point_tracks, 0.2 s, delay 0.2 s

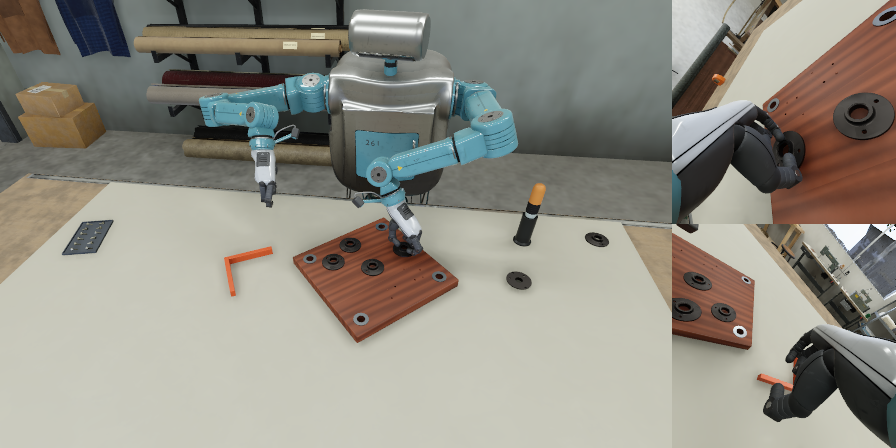R -172 -63 1113, 4 78 63, -1 63 -78, 23, tips 16 20 106, 17 73 108, 6 44 74. L 182 69 1106, 3 75 66, -70 -46 55, 13, tips 18 -28 107, 18 -66 108, 6 -45 63. Base. Camera 1550, -3 -78 -63
0: (264.8, 161.0, 1.038)
1: (272.2, 195.1, 1.130)
2: (270.1, 204.5, 1.096)
3: (0.016, 0.020, 0.106)
4: (0.017, 0.073, 0.108)
5: (0.006, 0.044, 0.074)
10: (406.6, 214.3, 1.027)
11: (398.0, 245.6, 1.115)
12: (407.6, 251.6, 1.097)
13: (0.018, -0.028, 0.107)
14: (0.018, -0.066, 0.108)
15: (0.006, -0.045, 0.063)
base: (0.000, 0.000, 0.000)

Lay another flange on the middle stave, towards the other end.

0: (264.8, 161.1, 1.038)
1: (272.1, 195.2, 1.130)
2: (270.1, 204.6, 1.096)
3: (0.016, 0.021, 0.106)
4: (0.017, 0.074, 0.108)
5: (0.006, 0.044, 0.073)
10: (405.5, 217.5, 1.028)
11: (400.1, 248.6, 1.115)
12: (405.8, 252.4, 1.104)
13: (0.018, -0.034, 0.104)
14: (0.019, -0.060, 0.105)
